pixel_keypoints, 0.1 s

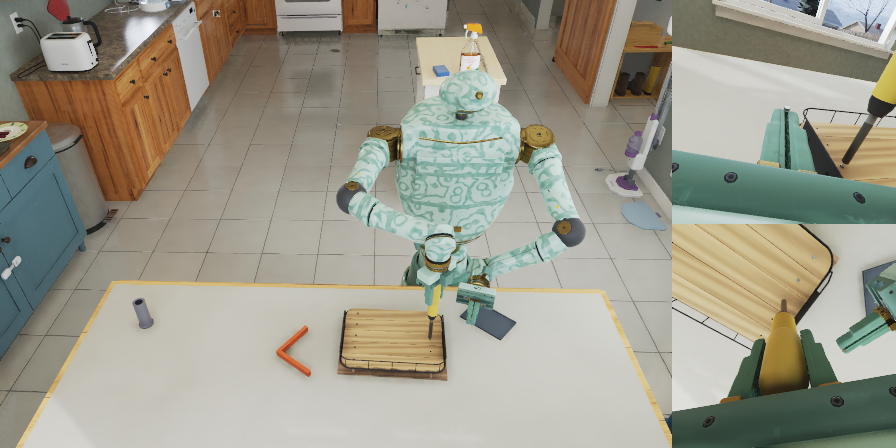R 276 206 1519, 4 80 60, 75 -42 51, 34. L 395 280 1579, -33 62 -71, -94 -18 28, 2. Base. Camera 1305, -4 -80 -60

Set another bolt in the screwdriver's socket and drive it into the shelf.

R600544484595595491600591480 L639597500628638501639642500 B500500500
